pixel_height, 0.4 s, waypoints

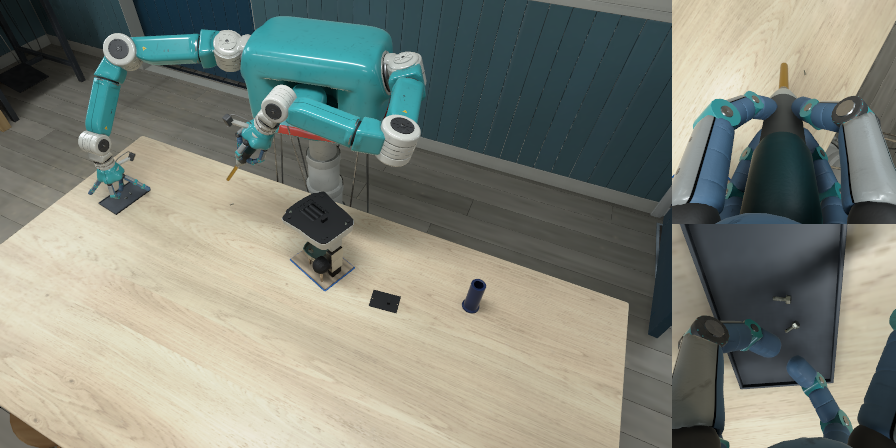R -756 1050 1112, 0 100 0, 8 0 -100, 12, tips 0 -12 111, 96 0 108, 0 13 111, -96 0 109. L -256 758 952, -54 83 16, -64 -53 55, 22, tips 0 17 123, 16 0 123, 0 -19 122, -18 0 122. Base. Camera 1079, -1 74 67, 100 1 0

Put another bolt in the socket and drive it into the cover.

R123199000500500500499t500500500i501500500m500500500r500500500 L244153322500500500485t500480488i470491479m499533476r529491481 B500500500
